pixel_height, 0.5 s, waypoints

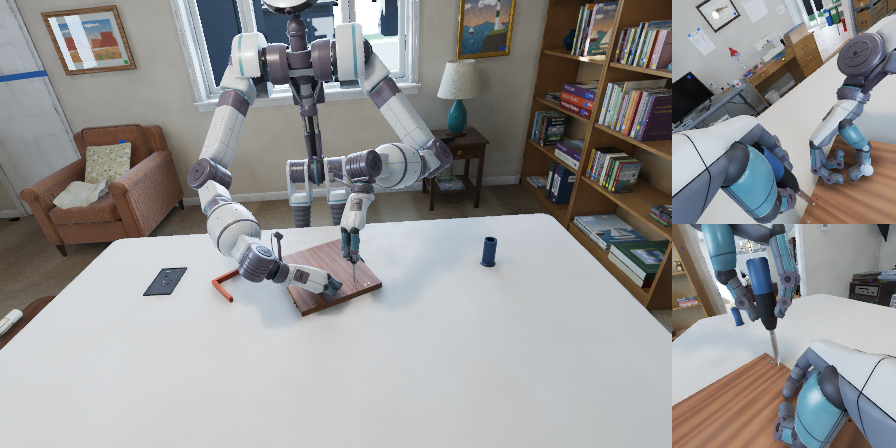R -87 732 915, 34 77 54, 85 -1 -53, 0, tips 24 44 133, 27 73 135, 9 55 93. L 0 602 903, -1 100 -2, 20 2 98, 21, tips 21 -37 153, 33 -79 154, 8 -76 154. Base. Camera 760, -4 49 87, 100 9 0

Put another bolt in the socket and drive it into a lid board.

R328285028t500500500i500500500m500500500 L353254146500500500485t503469489i498520492m501509497 B500500500
